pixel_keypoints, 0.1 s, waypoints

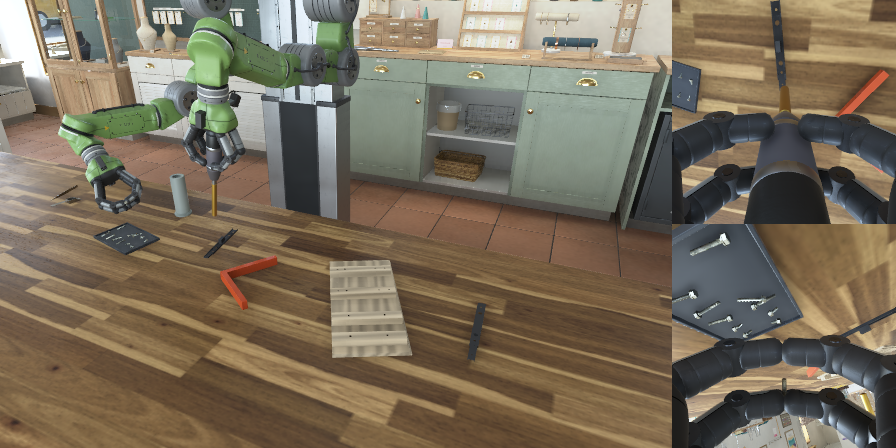R -527 -41 1223, 57 81 -11, 78 -50 37, 0, tips 18 -7 129, 18 6 129, -18 7 129, -18 -7 129. L -261 -126 1027, -14 81 58, 90 34 -26, 13, tips 19 15 129, 18 -14 129, -18 -12 130, -18 14 130. Base. Camera 589, -1 -89 -46

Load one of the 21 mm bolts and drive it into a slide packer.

R267423502289474486296470490t500502499i500497499m500497498r500503499 L353329512357406517348401513t500496497i501509494m501509494r501489493 B500500500
